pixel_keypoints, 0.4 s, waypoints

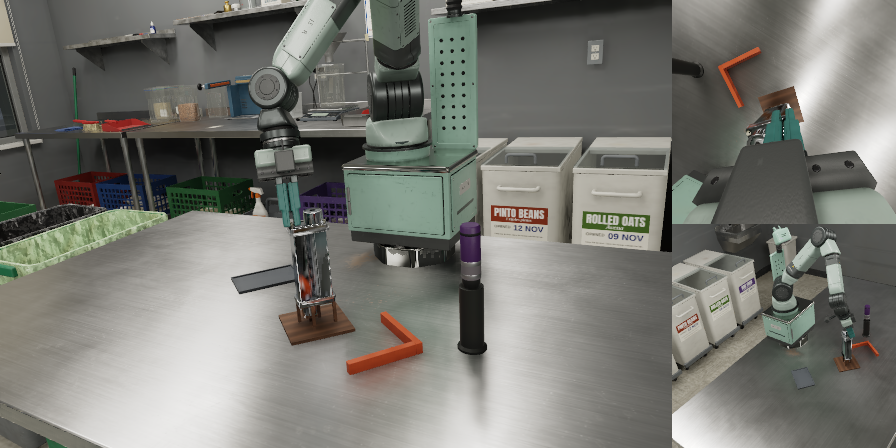R -77 -8 942, 14 99 -1, -98 13 -13, 6. Camera 480, -9 -95 -29

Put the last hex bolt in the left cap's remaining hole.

R446390493466490501443495499
